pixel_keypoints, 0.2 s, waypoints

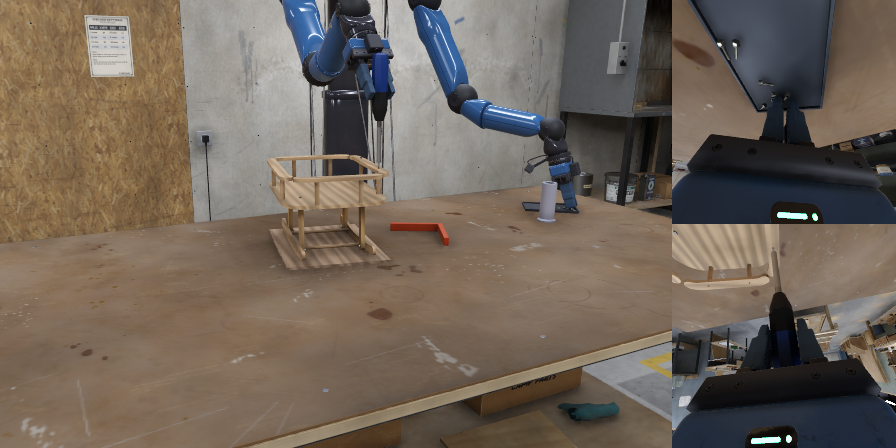R 93 -281 1216, 25 91 -34, 92 -11 37, 36. L 692 -61 1689, 29 95 7, 53 -22 82, 9. Base. Camera 406, 0 -96 -26

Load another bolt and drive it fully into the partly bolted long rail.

R528234501538302506546302495 L722410501733466503730470499 B500500500
